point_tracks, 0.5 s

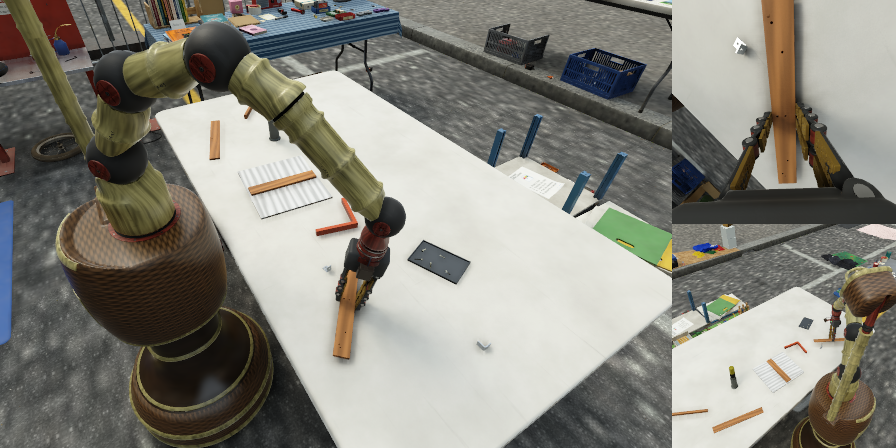R 35 179 956, -23 70 68, 97 25 6, 38. Base. Camera 814, -1 -74 -68
0: (362.3, 265.1, 0.874)
1: (337.7, 292.4, 0.954)
2: (360.1, 298.0, 0.958)
base: (0.000, 0.000, 0.000)

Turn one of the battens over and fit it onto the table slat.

0: (344.4, 229.1, 0.922)
1: (324.9, 260.4, 0.999)
2: (344.5, 263.4, 1.005)
